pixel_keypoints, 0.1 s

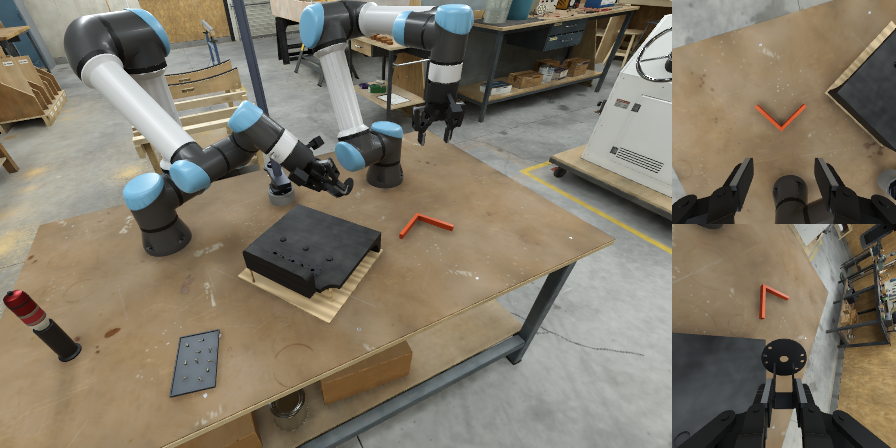R -2 -93 863, 75 54 38, 58 -26 -77, 22. L 267 -236 903, 4 77 63, -99 13 -10, 64. Camera 724, -5 -78 -63

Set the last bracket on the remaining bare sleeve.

R461402500495448491500445511 L604301500
